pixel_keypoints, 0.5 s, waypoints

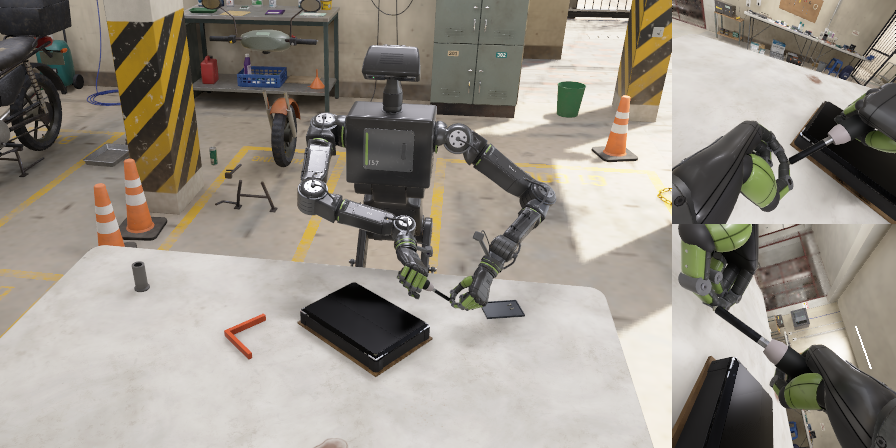R 193 203 1786, -36 91 -19, 52 3 -85, 0, tips 35 62 104, 20 36 69, 5 34 70, -9 31 65, -22 31 61. L 323 225 1855, -78 52 34, -4 -59 81, 0, tips 17 -39 106, 19 -51 108, 6 -45 63, -10 -43 56, -22 -41 51. Base. Camera 1147, -1 -88 -47

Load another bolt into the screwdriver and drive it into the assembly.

R585549501568607501572608501t500503498i500509491m500512488r499511485l501510491 L647584499610610501612620497t503481487i504517487m500500500r500500500l501500500 B500500500
